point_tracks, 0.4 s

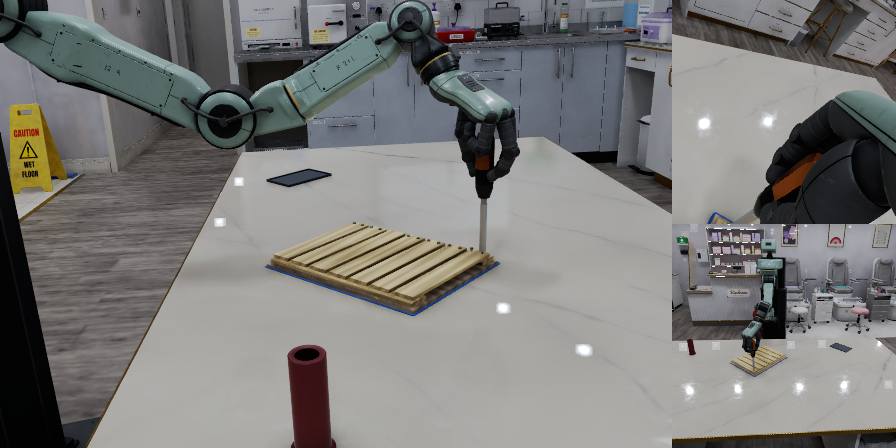R 245 -92 1102, 8 94 33, 72 18 -67, 18, tips 20 38 148, 31 73 149, 8 78 149, -13 51 67. Base. Camera 445, -5 -95 -32
0: (483.4, 94.1, 1.062)
1: (473.7, 165.8, 1.114)
2: (494.0, 168.5, 1.089)
3: (0.020, 0.038, 0.148)
4: (0.031, 0.073, 0.149)
5: (0.008, 0.078, 0.149)
6: (-0.013, 0.051, 0.067)
base: (0.000, 0.000, 0.000)

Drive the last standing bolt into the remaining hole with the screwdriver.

0: (483.8, 98.0, 1.064)
1: (477.4, 169.8, 1.112)
2: (489.8, 171.7, 1.096)
3: (0.025, 0.075, 0.131)
4: (0.028, 0.054, 0.143)
5: (0.007, 0.059, 0.141)
